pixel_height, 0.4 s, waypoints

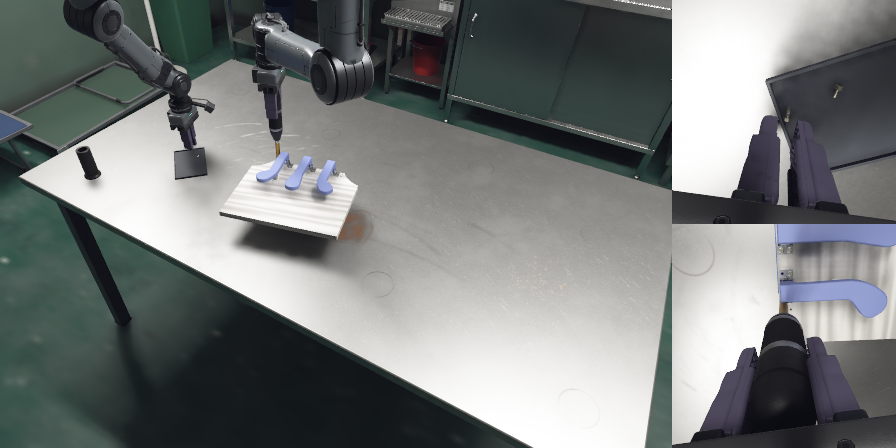R -157 647 1142, -1 100 0, -14 0 -99, 36. L -458 871 1321, 1 100 0, -23 0 -97, 13. Base. Camera 900, 1 68 74, 100 -1 0

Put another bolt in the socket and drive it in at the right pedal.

R273110249500500500464 L189145020500499501500 B500500500
